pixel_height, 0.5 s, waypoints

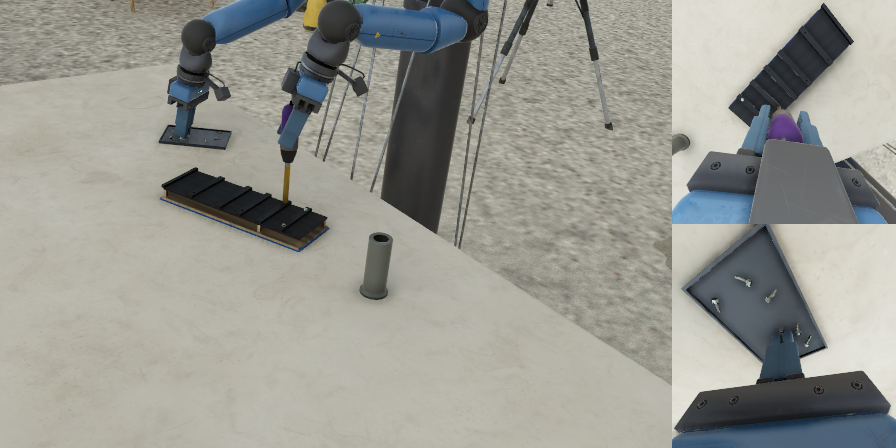R -278 718 1685, -16 98 6, -36 0 -93, 2. L -36 568 1353, -34 94 -4, -9 1 100, 38. Base. Camera 735, 5 48 88, 100 -9 0

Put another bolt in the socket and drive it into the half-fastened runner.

R196124050485518469499 L286137162500500500490 B500500500
